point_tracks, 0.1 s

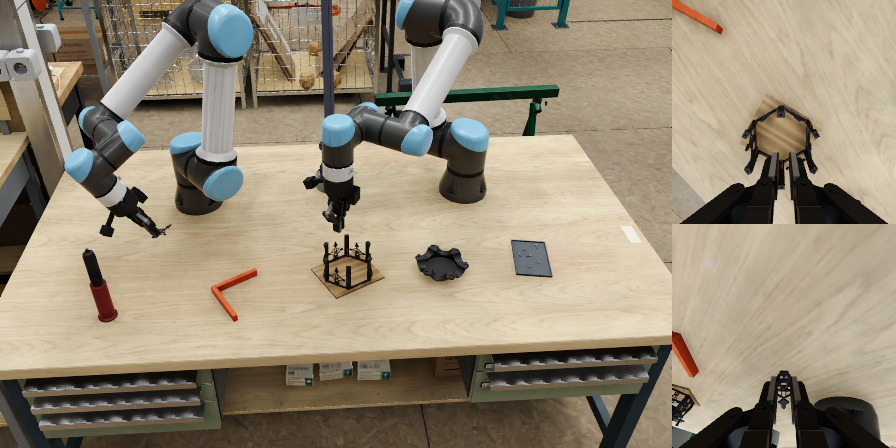R -504 13 1735, 42 57 70, -69 -30 66, 13. L 8 -5 1646, 1 78 62, 48 -55 68, 11. Camera 1168, -1 -79 -61
0: (121.6, 201.5, 1.650)
1: (153.5, 229.6, 1.724)
2: (147.4, 225.9, 1.745)
10: (337.4, 183.0, 1.571)
11: (340.7, 217.8, 1.657)
12: (335.1, 224.4, 1.635)

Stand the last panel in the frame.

0: (137.1, 200.3, 1.642)
1: (170.4, 227.9, 1.712)
2: (165.8, 224.3, 1.733)
10: (337.7, 182.7, 1.571)
11: (341.4, 216.8, 1.659)
12: (334.4, 224.8, 1.633)
